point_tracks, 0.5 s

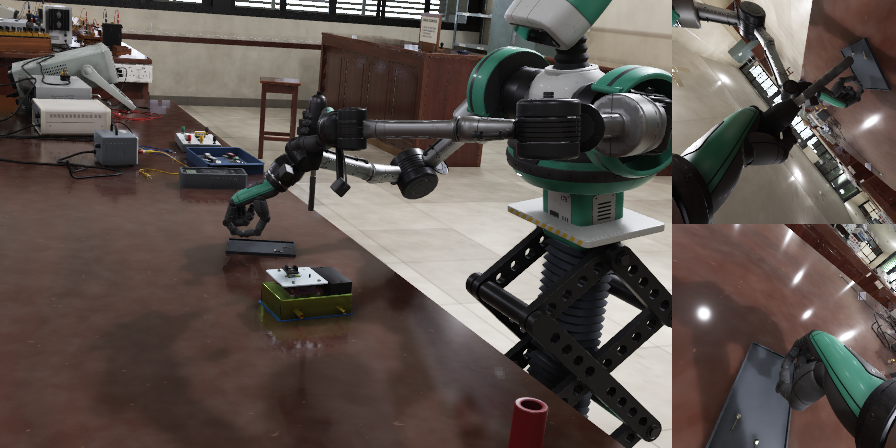R -200 32 1842, -11 97 21, -99 -12 3, 0, tips 17 40 106, 19 53 107, 7 44 67, -10 41 60, -22 40 54. L -95 -168 1619, -88 -9 47, -47 5 -88, 0, tips 35 -64 103, 20 -39 66, 5 -38 66, -9 -34 61, -22 -33 59. Base. Camera 540, 8 -96 -26
0: (247.8, 183.2, 1.816)
1: (247.4, 238.1, 1.841)
2: (238.3, 237.0, 1.842)
3: (0.017, 0.040, 0.106)
4: (0.019, 0.053, 0.107)
5: (0.007, 0.044, 0.067)
6: (-0.010, 0.041, 0.060)
7: (-0.022, 0.040, 0.054)
10: (340.6, 137.5, 1.563)
11: (282.3, 134.5, 1.611)
12: (287.8, 134.9, 1.628)
13: (0.035, -0.064, 0.103)
14: (0.020, -0.039, 0.066)
15: (0.005, -0.038, 0.066)
16: (-0.009, -0.034, 0.061)
17: (-0.022, -0.033, 0.059)
base: (0.000, 0.000, 0.000)

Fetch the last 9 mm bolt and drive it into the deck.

0: (253.2, 172.6, 1.808)
1: (251.5, 227.7, 1.834)
2: (242.3, 226.4, 1.834)
3: (0.017, 0.042, 0.105)
4: (0.019, 0.051, 0.107)
5: (0.006, 0.044, 0.068)
6: (-0.010, 0.041, 0.061)
7: (-0.021, 0.040, 0.055)
10: (340.9, 136.8, 1.563)
11: (282.5, 134.2, 1.610)
12: (288.0, 134.6, 1.628)
13: (0.034, -0.065, 0.102)
14: (0.021, -0.045, 0.058)
15: (0.005, -0.045, 0.059)
16: (-0.010, -0.041, 0.055)
17: (-0.023, -0.042, 0.048)
